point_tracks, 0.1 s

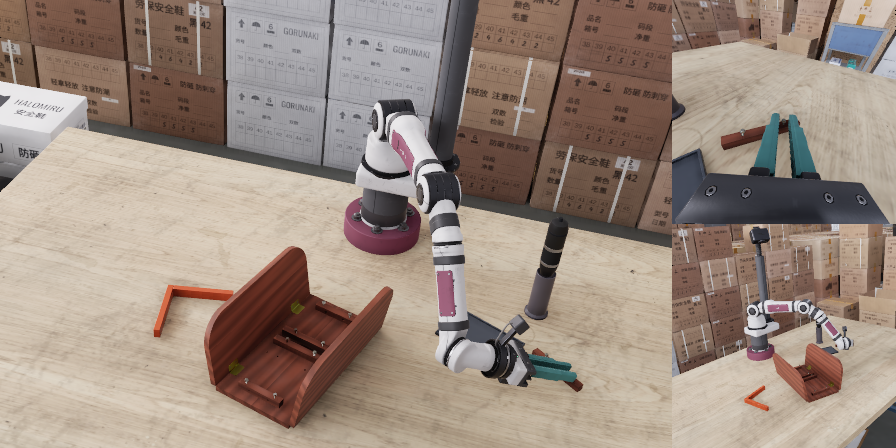R 426 273 1654, 90 21 39, 21 59 -78, 13. Camera 1195, 7 -80 -59
0: (512.4, 361.4, 1.607)
1: (561.8, 364.4, 1.667)
2: (569.2, 377.2, 1.641)

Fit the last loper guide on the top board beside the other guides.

0: (512.6, 360.6, 1.606)
1: (562.1, 363.6, 1.666)
2: (569.4, 376.4, 1.640)
